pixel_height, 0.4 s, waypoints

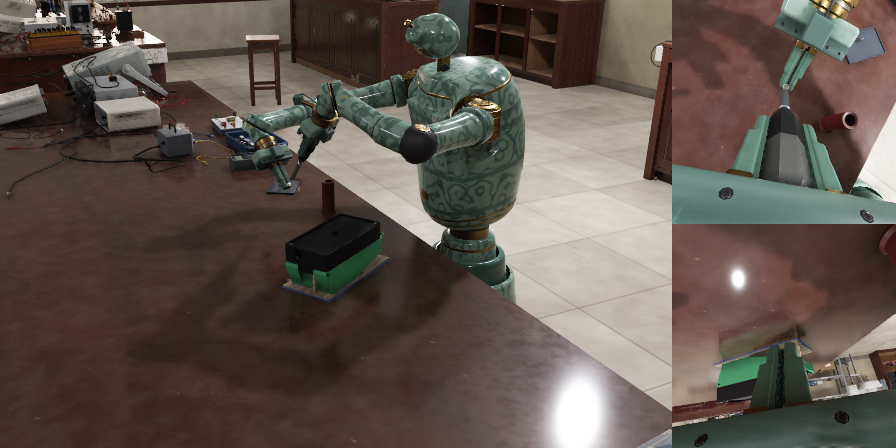R -154 721 2100, 45 72 -53, 76 1 65, 4. L -87 588 2016, -37 82 44, 64 -12 76, 29. Base. Camera 843, 0 37 93, 100 1 0

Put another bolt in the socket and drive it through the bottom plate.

R285184123500502499497 L306149255500500500490
